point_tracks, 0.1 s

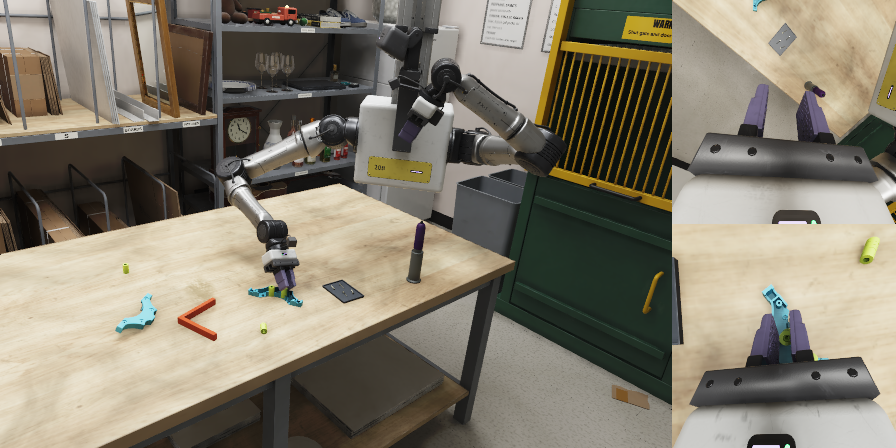R -144 178 1570, 29 89 -34, -74 -1 -67, 16. L 190 -234 1389, -46 75 48, 33 -36 87, 36. Base. Camera 834, 7 -92 -39
0: (275.6, 246.5, 1.611)
1: (290.9, 283.3, 1.582)
2: (281.0, 284.1, 1.558)
10: (433.1, 93.0, 1.332)
11: (410.1, 130.7, 1.414)
12: (405.6, 135.3, 1.365)
base: (0.000, 0.000, 0.000)

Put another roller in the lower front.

0: (273.5, 246.6, 1.592)
1: (287.9, 284.3, 1.571)
2: (282.2, 285.4, 1.558)
10: (433.2, 93.0, 1.332)
11: (410.2, 130.7, 1.414)
12: (405.7, 135.3, 1.365)
